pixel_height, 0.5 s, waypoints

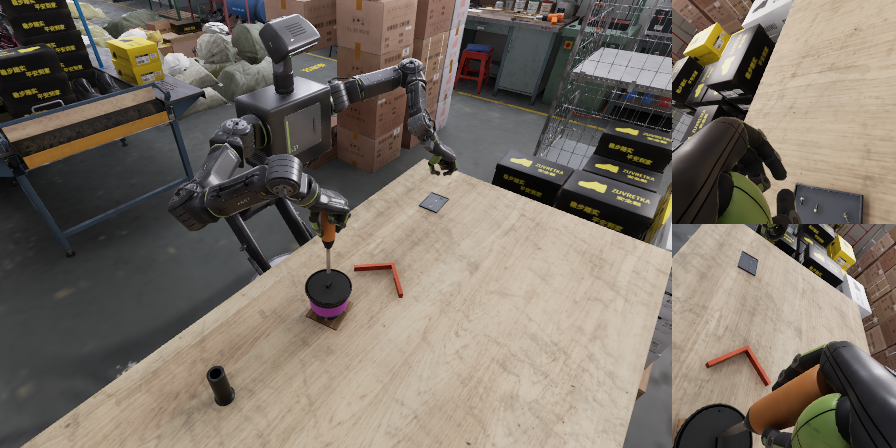R -23 576 677, 0 100 0, 84 0 55, 28, tips 15 26 124, 24 70 125, 6 68 125, -10 43 56, -22 42 51. L 383 738 1166, 0 100 0, -100 0 1, 2, tips 17 -35 106, 18 -60 108, 6 -43 74, -10 -41 66, -21 -39 59. Base. Camera 884, -1 64 77, 100 1 0

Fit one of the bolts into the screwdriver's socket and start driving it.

R327227309500500500485t502520495i499489497m501490496r500500500l501499501 L441177120499565500499t500500500i500500500m501500500r500500500l500500501 B500500500
